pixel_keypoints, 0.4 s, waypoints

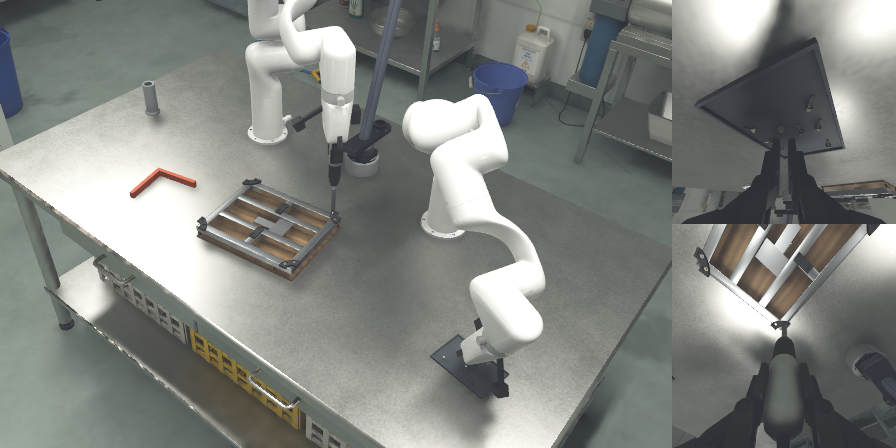R -1 -183 1697, -3 76 65, -15 -65 75, 31. L 304 283 1499, -15 38 91, -97 13 -21, 8. Camera 1989, 3 -75 -66

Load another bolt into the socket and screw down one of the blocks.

R500328501499393508498387494 L655677504629698504644694504
